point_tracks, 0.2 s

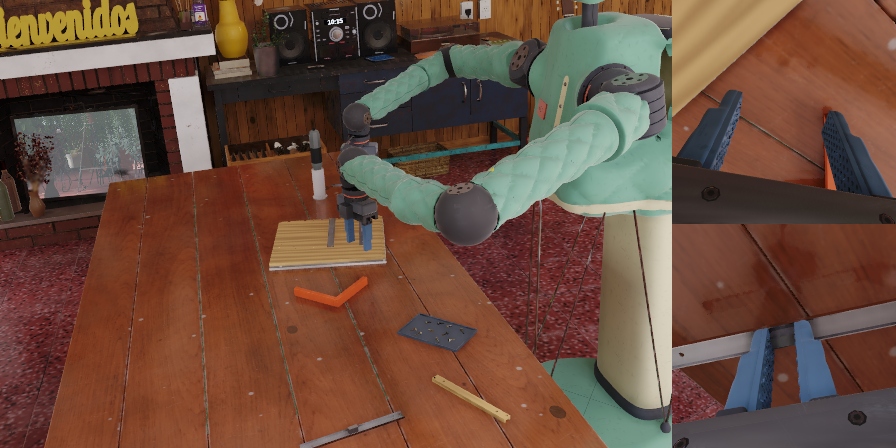R 82 -136 2417, 8 92 39, -98 0 22, 17. L 59 45 1951, 7 91 40, 59 29 -76, 60. Camera 1659, -8 -92 -39
0: (358.0, 143.7, 2.371)
1: (366.5, 179.9, 2.413)
2: (355.0, 180.0, 2.421)
10: (355.4, 196.9, 1.903)
11: (367.6, 245.3, 1.921)
12: (348.6, 235.8, 1.981)

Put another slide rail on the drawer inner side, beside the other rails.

0: (351.1, 148.2, 2.330)
1: (358.8, 184.4, 2.378)
2: (349.3, 185.4, 2.376)
10: (361.8, 204.1, 1.860)
11: (376.1, 252.8, 1.880)
12: (353.2, 244.2, 1.935)
